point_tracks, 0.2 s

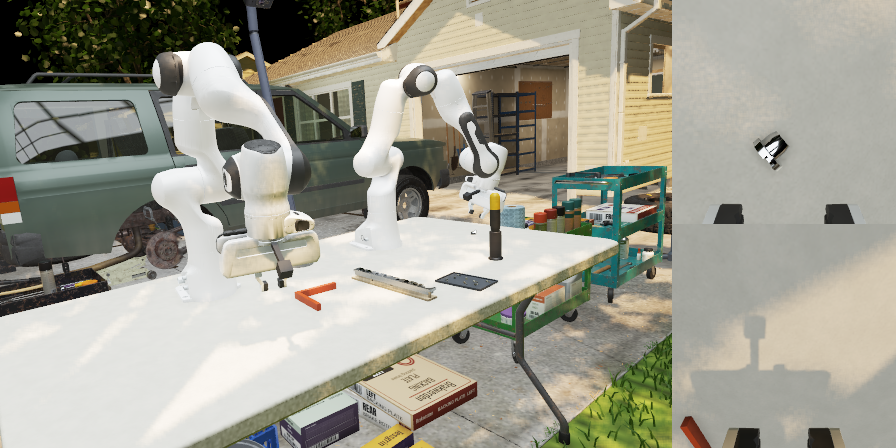R -129 121 962, 3 95 31, -92 15 -37, 24. L 574 -44 1923, -23 93 27, -56 -36 75, 41. Camera 447, -8 -98 -19
0: (267.6, 226.3, 0.925)
1: (282.2, 280.0, 0.970)
2: (261.3, 284.2, 0.953)
10: (485.0, 184.1, 1.891)
11: (469.8, 209.7, 1.946)
12: (481.6, 214.7, 1.900)

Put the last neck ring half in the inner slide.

0: (267.5, 226.3, 0.925)
1: (282.1, 280.0, 0.970)
2: (261.2, 284.2, 0.953)
10: (486.0, 185.5, 1.892)
11: (471.0, 210.6, 1.956)
12: (481.7, 216.4, 1.893)
